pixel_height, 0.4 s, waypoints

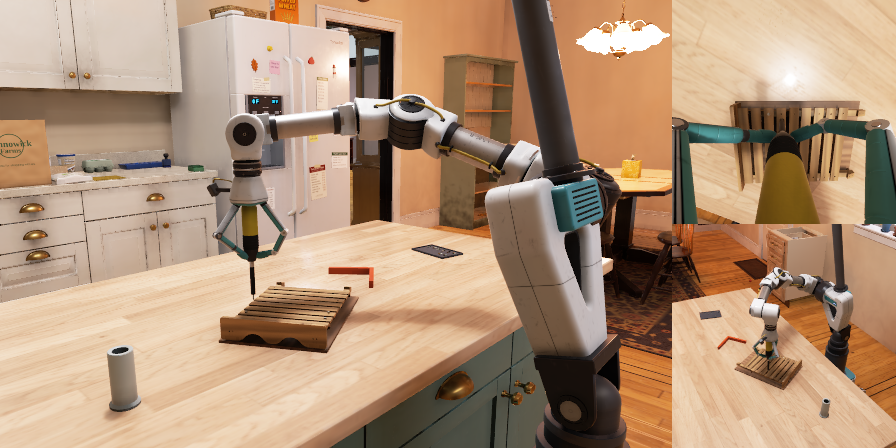R -186 317 1096, 0 100 4, 69 -3 73, 20, tips 0 -17 166, 14 8 166, -14 8 165. Base. Camera 446, 0 20 98, 100 1 0

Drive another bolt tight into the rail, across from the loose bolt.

R251267127499500500485t500521485i479488485m525482479 B500500500
